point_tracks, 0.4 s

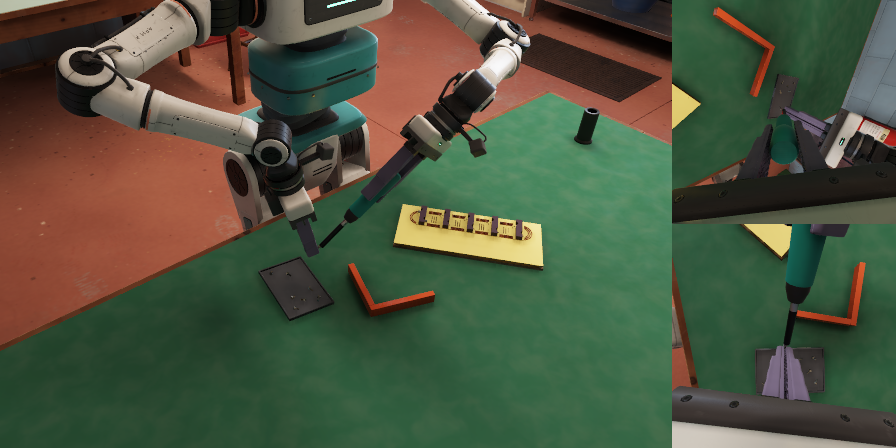R -49 46 1172, 22 70 68, 33 61 -72, 2. L 71 -58 1139, -68 69 26, -40 -6 -91, 35. Base. Camera 854, 1 -78 -63
0: (293.6, 202.4, 1.089)
1: (308.2, 243.2, 1.179)
2: (311.6, 250.3, 1.164)
10: (417.8, 146.5, 1.108)
11: (367.5, 190.8, 1.114)
12: (377.5, 193.7, 1.163)
base: (0.000, 0.000, 0.000)

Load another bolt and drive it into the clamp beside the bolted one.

0: (293.6, 202.3, 1.089)
1: (308.1, 242.8, 1.180)
2: (311.7, 250.4, 1.163)
10: (416.6, 147.3, 1.109)
11: (367.3, 191.7, 1.119)
12: (375.3, 194.1, 1.159)
